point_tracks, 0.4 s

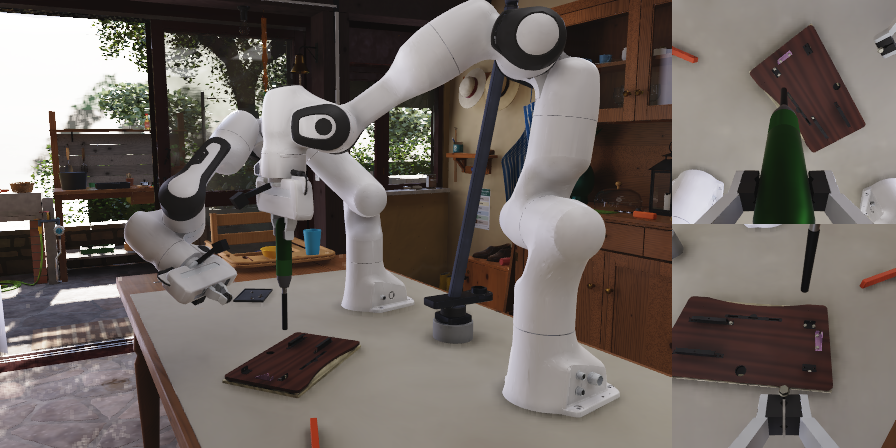R -243 161 1257, 79 57 -22, -35 13 -93, 2. L -105 16 1154, -2 99 13, -49 -12 87, 33. Camera 487, -1 -99 -14
0: (183.4, 264.8, 1.284)
1: (226.3, 295.6, 1.268)
2: (221.1, 298.0, 1.247)
10: (282.9, 171.0, 1.139)
11: (277.3, 229.4, 1.177)
12: (288.0, 232.8, 1.131)

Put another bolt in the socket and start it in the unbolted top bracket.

0: (212.9, 286.0, 1.294)
1: (257.5, 309.3, 1.259)
2: (252.2, 311.6, 1.241)
10: (286.9, 159.6, 1.174)
11: (284.8, 217.4, 1.199)
12: (288.8, 218.5, 1.181)
